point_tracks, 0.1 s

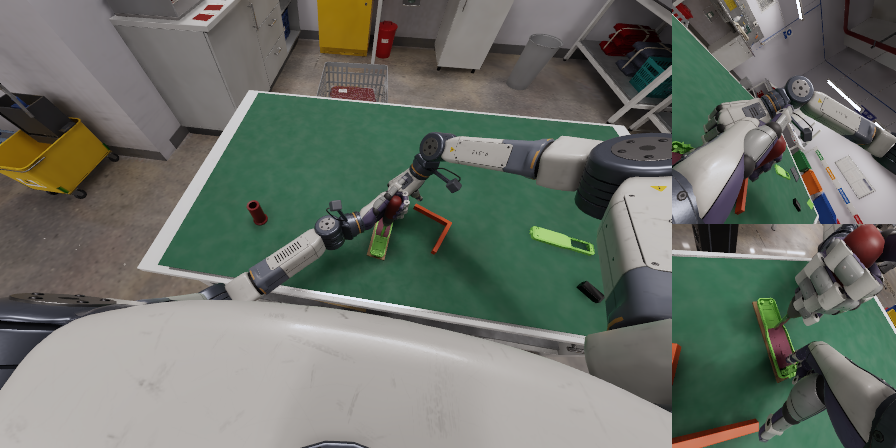R 219 -57 732, 26 39 88, -90 43 7, 70, tips 15 -12 123, 15 101 125, 6 44 74, -10 40 66, -21 39 59. L 198 -34 560, 93 19 -31, -32 83 -46, 0, tips 67 -95 79, 21 -44 86, 5 -39 81, -11 -34 74, -29 -48 78. Base. Head 9 60. Camera 659, 0 -50 -87
0: (402.5, 185.6, 0.626)
1: (414.8, 199.4, 0.729)
2: (389.5, 211.5, 0.735)
3: (0.015, -0.012, 0.123)
4: (0.015, 0.101, 0.125)
5: (0.006, 0.044, 0.074)
6: (-0.010, 0.040, 0.066)
7: (-0.021, 0.039, 0.059)
10: (367.2, 201.5, 0.598)
11: (413.3, 212.4, 0.556)
12: (414.6, 206.1, 0.565)
13: (0.067, -0.095, 0.079)
14: (0.021, -0.044, 0.086)
15: (0.005, -0.039, 0.081)
16: (-0.011, -0.034, 0.074)
17: (-0.029, -0.048, 0.078)
base: (0.000, 0.000, 0.000)
head: (0.151, 1.047)

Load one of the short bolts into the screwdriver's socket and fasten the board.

0: (402.4, 185.5, 0.626)
1: (414.7, 199.4, 0.729)
2: (389.5, 211.4, 0.735)
4: (0.015, 0.105, 0.124)
5: (0.006, 0.043, 0.074)
10: (366.7, 202.3, 0.601)
11: (412.6, 213.1, 0.559)
12: (413.9, 206.7, 0.568)
13: (0.064, -0.096, 0.080)
14: (0.021, -0.044, 0.080)
15: (0.005, -0.040, 0.075)
16: (-0.011, -0.035, 0.070)
17: (-0.029, -0.048, 0.076)
head: (0.148, 1.046)
